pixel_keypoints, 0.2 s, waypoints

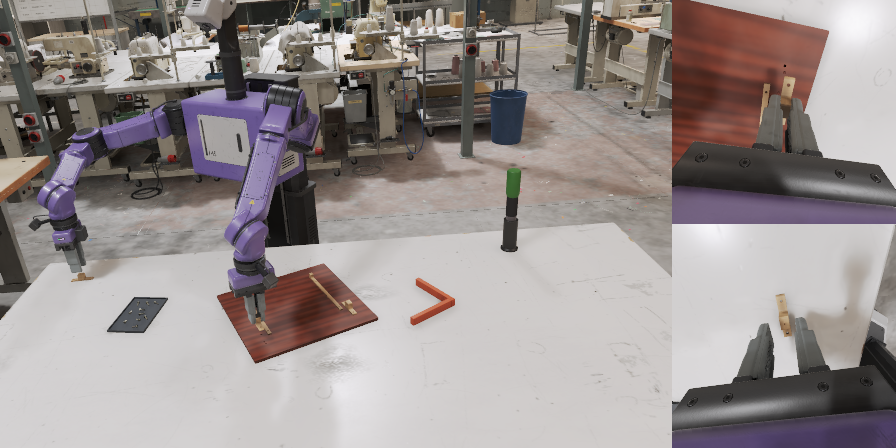R -729 116 1628, 8 90 43, -10 -43 90, 27. L -181 208 1307, 4 90 42, -90 22 -38, 11. Base. Camera 1562, -7 -90 -43

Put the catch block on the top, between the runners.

R232509504241573501247558506 L418584504421653506430649503 B500500500
